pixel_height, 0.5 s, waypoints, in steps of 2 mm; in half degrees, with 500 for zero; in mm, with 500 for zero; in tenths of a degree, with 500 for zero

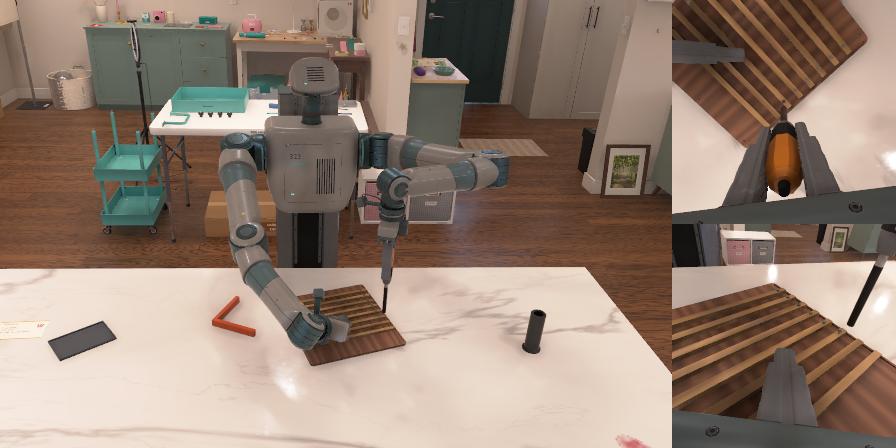R 45 985 1356, 37 46 81, 91 0 -41, 0. L 161 849 1395, 0 100 0, 24 0 97, 27. Base. Camera 1775, 1 45 89, 100 -3 0

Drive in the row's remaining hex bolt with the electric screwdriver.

R342320393499500501500 L382272461500500500490 B500500500
